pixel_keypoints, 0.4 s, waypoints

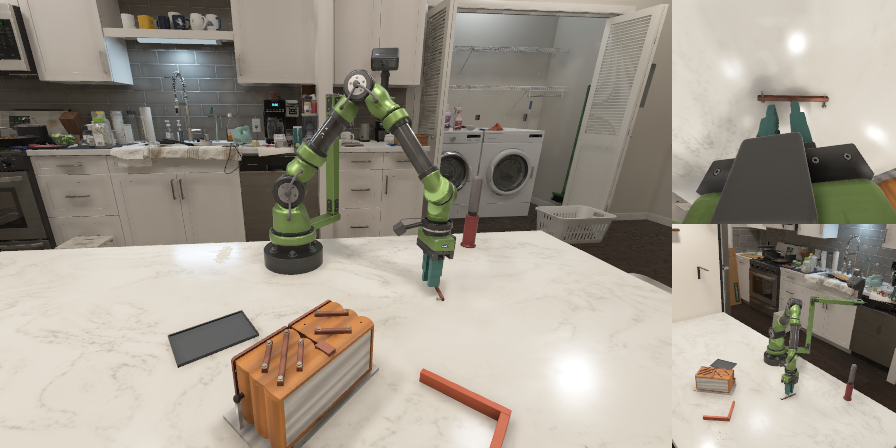R 235 135 805, 0 94 33, 19 32 -93, 20. Camera 417, 0 -94 -33

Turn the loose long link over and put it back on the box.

R598512498590573502596588493
